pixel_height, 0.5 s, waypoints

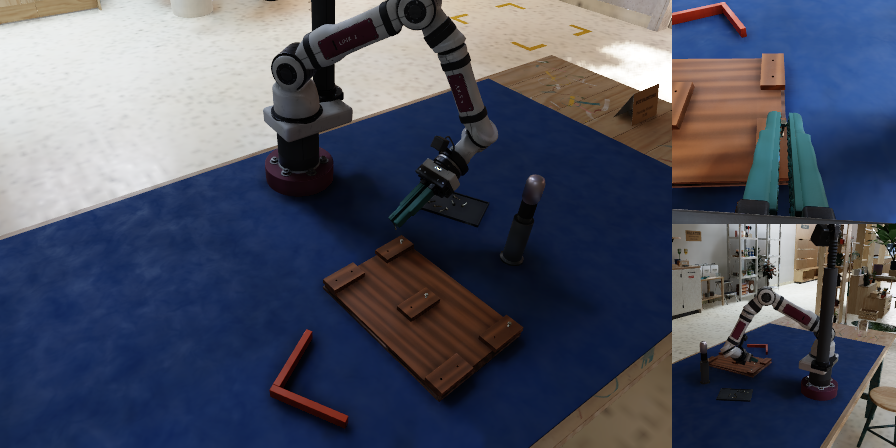R 129 655 783, -70 51 -51, -56 6 83, 6. Camera 741, 0 65 76, 100 -1 0

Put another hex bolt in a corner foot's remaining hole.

R392236057494489527494
